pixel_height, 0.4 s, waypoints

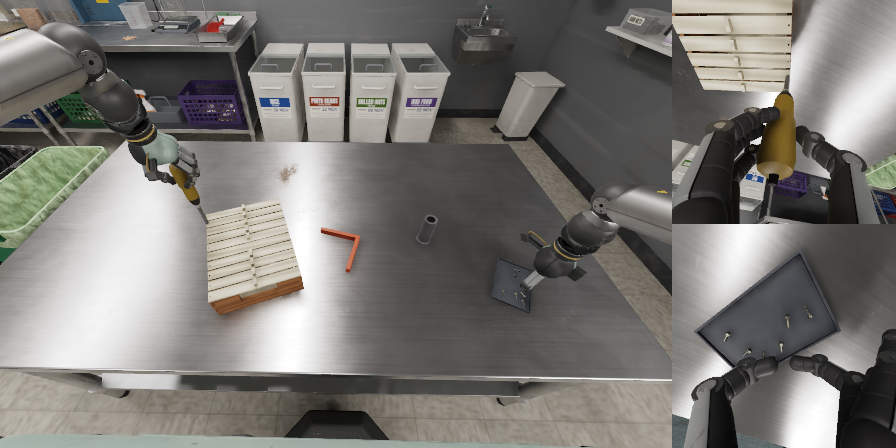R 537 656 359, 0 100 0, 85 0 53, 11, tips 0 -15 129, 23 103 129, 0 13 130, -23 100 132. L -397 426 531, -1 96 27, -97 6 -25, 30, tips 0 20 143, 23 -14 144, 0 -28 146, -23 -17 145. Base. Camera 684, 0 75 66, 100 0 0

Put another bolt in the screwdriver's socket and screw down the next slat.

R529282028500500500501t500499500i500501499m500500500r500502498 L179177259500500500486t500473487i500503499m500527491r500509497 B500500500
